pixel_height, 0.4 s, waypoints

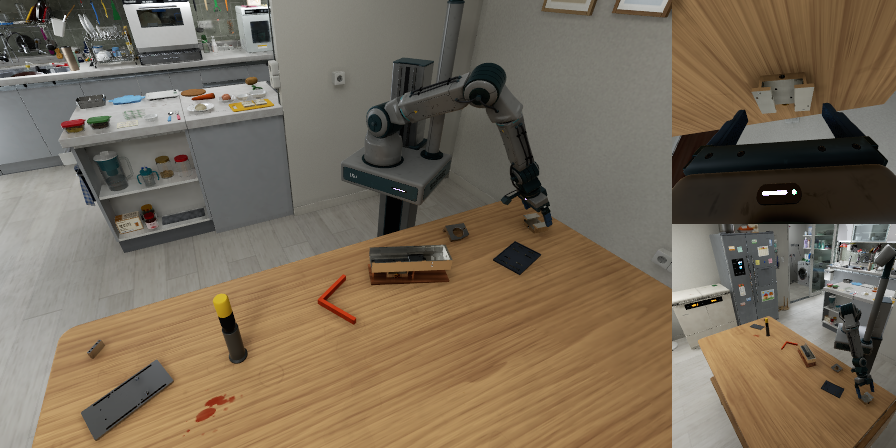R 742 748 1072, 52 85 9, -20 2 98, 109. Base. Camera 811, -1 59 81, 100 2 0

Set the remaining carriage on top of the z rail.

R535219036503499499500 B500500500
